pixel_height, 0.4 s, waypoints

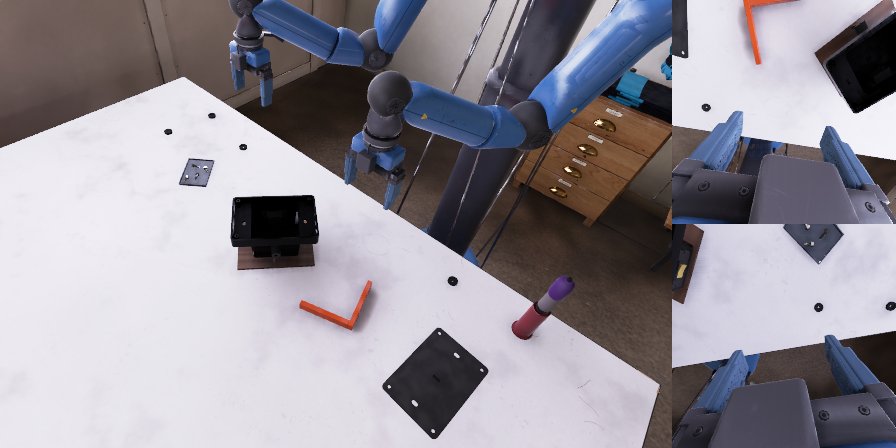R -166 582 954, 0 100 0, -76 0 65, 94. L 123 582 615, 0 100 0, -76 0 65, 94. Base. Camera 835, 7 75 66, 100 -9 0

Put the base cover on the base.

R251091251500500500500 L368188252500500500500 B550416500
